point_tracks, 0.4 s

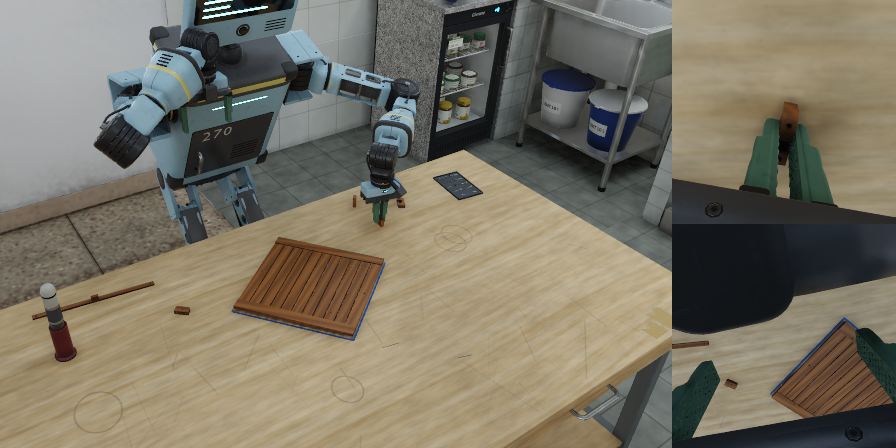R -332 -263 1729, -3 82 57, 82 -31 48, 110. L 128 -18 1980, -2 82 57, -93 19 -32, 10. Base. Camera 1143, 3 -82 -57
0: (202.2, 77.4, 1.661)
1: (182.8, 127.3, 1.698)
2: (228.8, 115.5, 1.761)
10: (380.7, 182.0, 1.912)
11: (373.6, 217.8, 1.975)
12: (382.8, 215.8, 1.984)
base: (0.000, 0.000, 0.000)

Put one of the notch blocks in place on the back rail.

0: (202.1, 77.4, 1.661)
1: (182.7, 127.4, 1.698)
2: (228.7, 115.5, 1.761)
10: (376.8, 176.0, 1.850)
11: (371.7, 213.0, 1.915)
12: (377.5, 211.1, 1.923)
